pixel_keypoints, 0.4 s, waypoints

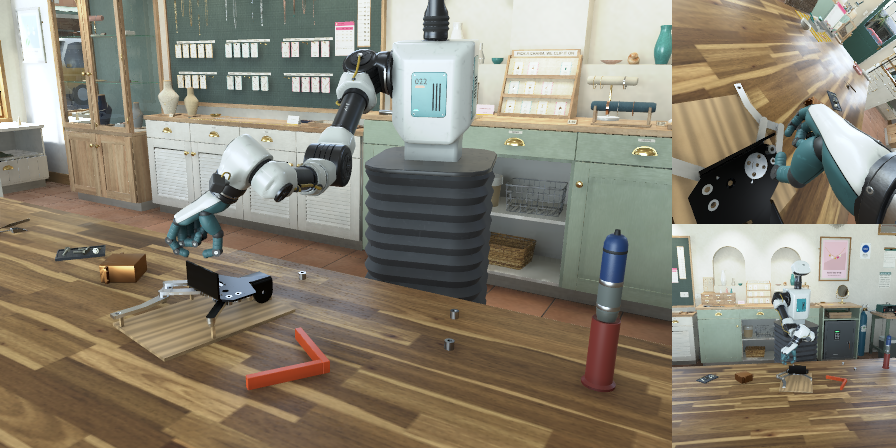R -268 67 1142, 0 96 27, -98 -5 18, 15, tips 17 26 107, 17 68 108, 6 44 74, -10 40 66, -21 39 59. Base. Camera 474, 0 -96 -27

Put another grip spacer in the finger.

R357418489371511490352509489t499500500i500500500m500500499r500500500l500500500 B500500500
